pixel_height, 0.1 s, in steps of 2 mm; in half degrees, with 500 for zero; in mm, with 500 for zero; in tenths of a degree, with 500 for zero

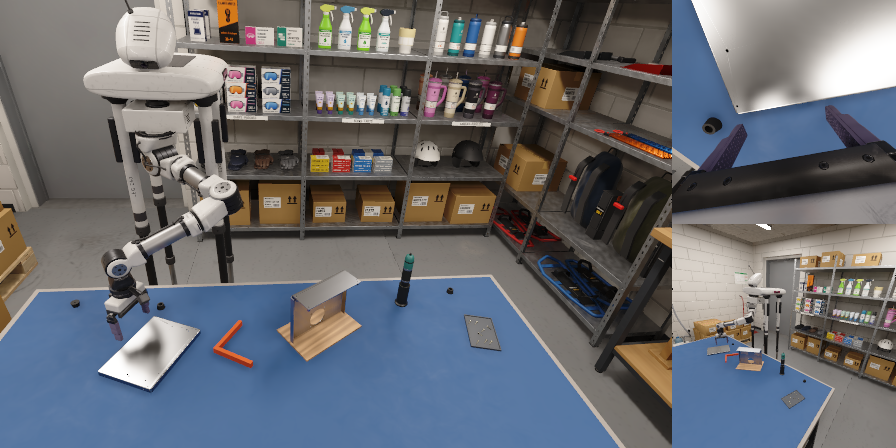R -567 896 876, 0 100 0, -24 0 -97, 110. Base. Camera 1700, 3 50 87, 100 -7 0

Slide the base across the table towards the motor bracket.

R129324407500478500500 B500500500
